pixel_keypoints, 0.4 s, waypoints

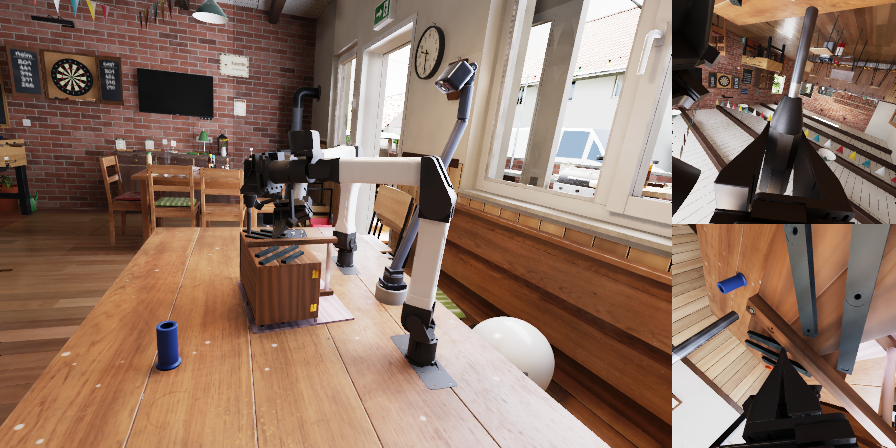R -171 30 978, -9 88 -46, 28 47 84, 0. L -230 -88 924, -90 -2 43, -43 20 -88, 34. Camera 483, 7 -97 -24

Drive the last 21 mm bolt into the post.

R445460500437512500440517500 L451434492408430495419427485
